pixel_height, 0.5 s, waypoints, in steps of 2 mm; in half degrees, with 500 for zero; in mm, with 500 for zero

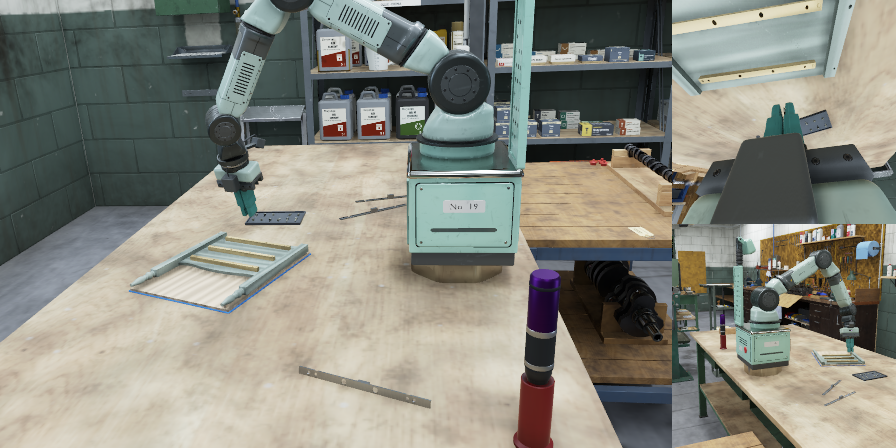R -226 434 1365, 12 95 28, -91 0 40, 6. Camera 1284, -2 33 94, 100 5 0

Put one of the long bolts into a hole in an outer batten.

R242225412528506487498
